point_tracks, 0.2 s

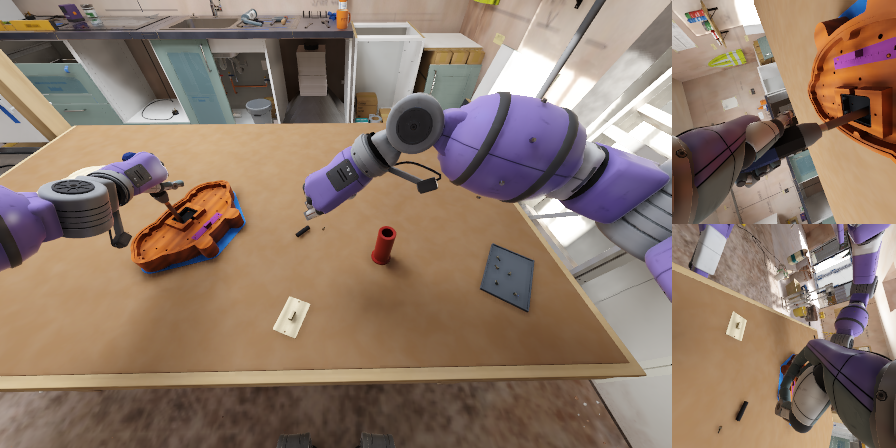R -29 -33 445, -29 18 94, -80 50 -34, 0, tips 18 40 107, 19 52 109, 6 45 63, -10 43 56. L -451 -118 529, -72 -24 65, -64 58 -50, 0, tips 64 -96 79, 21 -40 83, 5 -36 75, -11 -29 61. Base. Head 0 50. Camera 1254, 0 -64 -76
0: (338.8, 186.0, 0.332)
1: (324.3, 203.9, 0.448)
2: (315.9, 208.7, 0.442)
3: (0.018, 0.040, 0.107)
4: (0.019, 0.052, 0.109)
5: (0.006, 0.045, 0.063)
6: (-0.010, 0.043, 0.056)
10: (149.8, 177.4, 0.450)
11: (135.0, 173.9, 0.524)
12: (144.3, 169.9, 0.534)
13: (0.064, -0.096, 0.079)
14: (0.021, -0.040, 0.083)
15: (0.005, -0.036, 0.075)
16: (-0.011, -0.029, 0.061)
base: (0.000, 0.000, 0.000)
head: (0.000, 0.871)

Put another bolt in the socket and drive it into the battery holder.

0: (338.2, 186.2, 0.332)
1: (323.8, 203.8, 0.448)
2: (315.4, 208.7, 0.442)
3: (0.020, 0.055, 0.098)
4: (0.022, 0.036, 0.096)
6: (-0.010, 0.042, 0.056)
10: (151.1, 179.9, 0.454)
11: (136.1, 175.9, 0.527)
12: (145.3, 171.9, 0.537)
13: (0.064, -0.096, 0.080)
14: (0.021, -0.040, 0.077)
15: (0.005, -0.037, 0.070)
16: (-0.011, -0.033, 0.056)
